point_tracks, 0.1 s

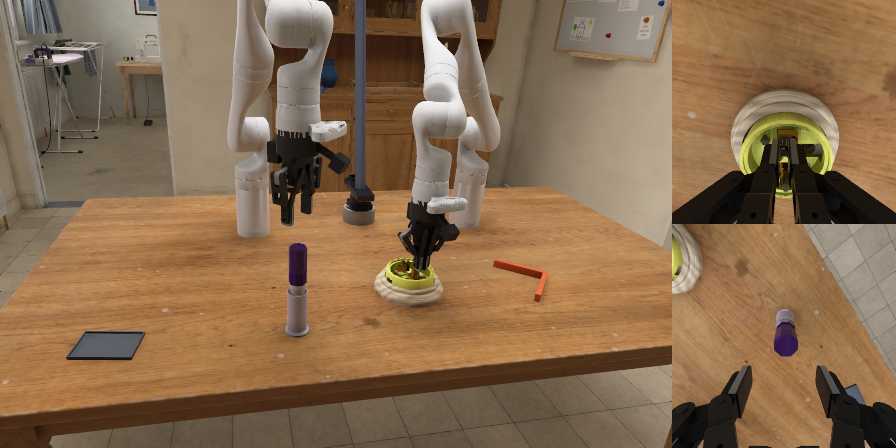R -70 -27 869, -4 92 39, -45 33 -83, 60. L 191 79 1071, -4 92 38, -90 13 -41, 8. Camera 578, 4 -92 -39
0: (297.1, 142.5, 0.822)
1: (307.4, 201.3, 0.902)
2: (284.5, 214.9, 0.836)
10: (427.0, 208.0, 1.025)
11: (415.6, 259.3, 1.066)
12: (425.9, 257.3, 1.077)

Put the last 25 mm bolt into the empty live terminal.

0: (297.0, 142.5, 0.822)
1: (307.4, 201.2, 0.902)
2: (284.4, 214.9, 0.836)
10: (426.6, 209.6, 1.025)
11: (416.6, 260.6, 1.067)
12: (424.1, 259.1, 1.076)
